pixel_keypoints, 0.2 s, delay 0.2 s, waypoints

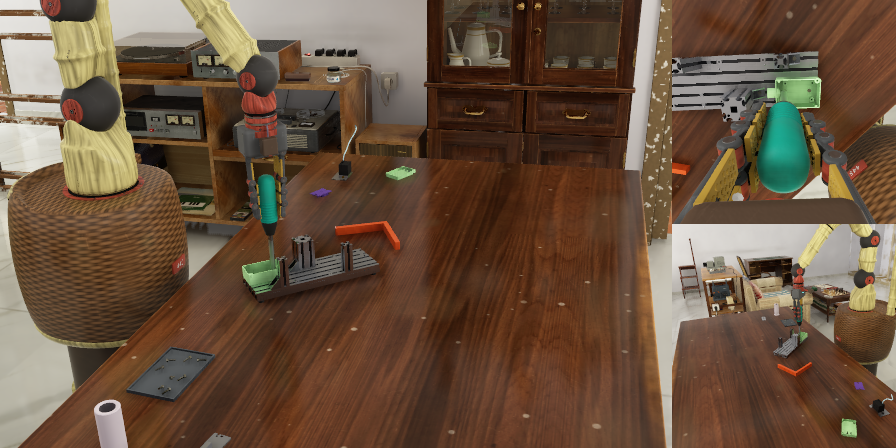R -143 -36 1696, 4 91 40, -91 20 -36, 36. Base. Camera 809, -4 -92 -39

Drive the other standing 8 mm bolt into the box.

R427398503436477499427481506 B500499500
